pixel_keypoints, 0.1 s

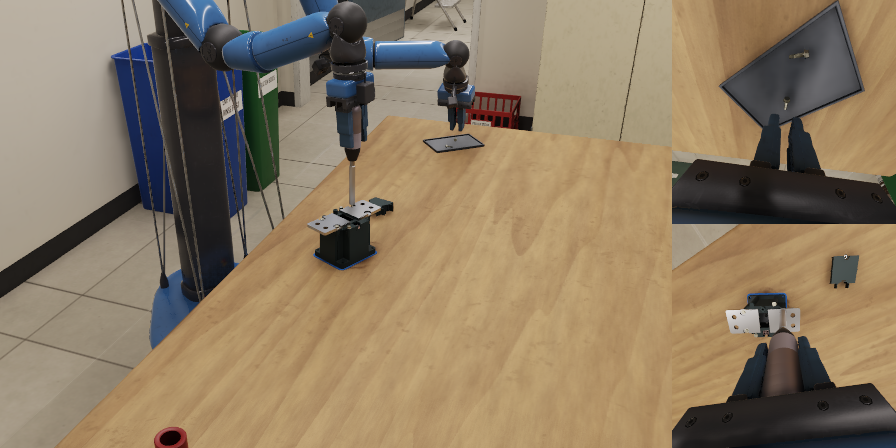R 35 -170 1406, 7 90 43, 61 -38 70, 35. L 347 -284 2036, 13 75 65, -91 -17 39, 14. Base. Camera 737, -2 -89 -46

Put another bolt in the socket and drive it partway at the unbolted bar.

R513278500510373501523362497 L618297500 B500500500
